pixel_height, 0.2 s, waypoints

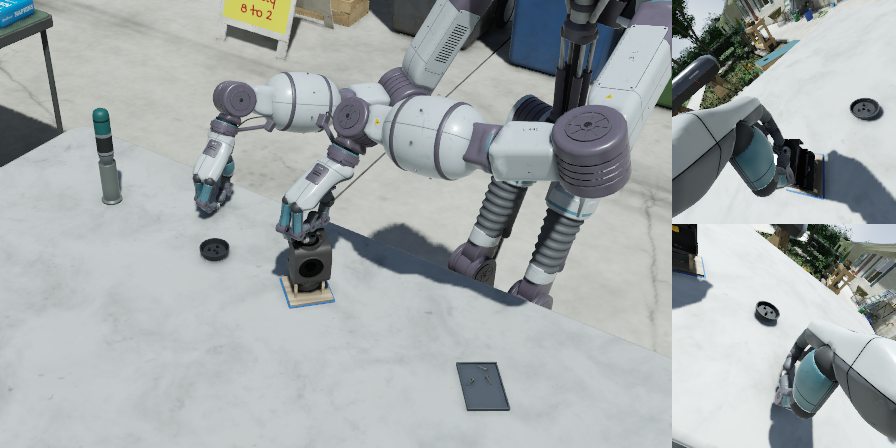R -224 1100 1531, 0 100 0, -49 0 -87, 1, tips 24 43 133, 27 74 135, 8 55 83. L -9 975 1270, 0 100 0, 70 0 72, 8, tips 24 -38 133, 26 -78 135, 8 -54 93. Base. Camera 1112, 3 60 80, 100 -5 0

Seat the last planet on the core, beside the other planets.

R214200023500500500499t500505498i501495498m500500497 L304234136500500500501t500500500i500499500m501500500 B500500500
